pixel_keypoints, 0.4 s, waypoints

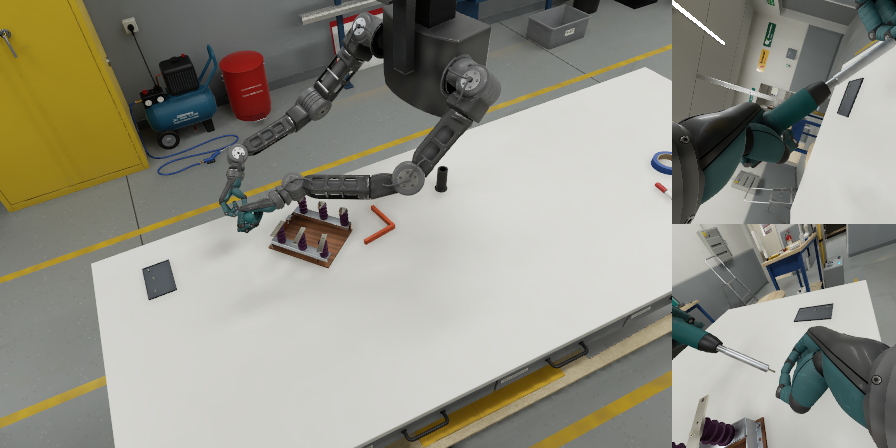R -331 -28 1776, 54 84 -4, -83 53 -20, 0, tips 17 39 105, 19 51 108, 7 43 69, -10 41 62. L -287 38 1582, -29 96 1, 92 28 26, 0, tips 36 -63 103, 20 -36 70, 6 -35 70, -9 -32 64. Base. Camera 1340, -8 -69 -71

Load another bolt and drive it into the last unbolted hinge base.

R387444500408483500401490499t501501499i500499500m500500500r500500500 L419461497411517497404514497t499498499i501491487m500488490r500491489 B500500500
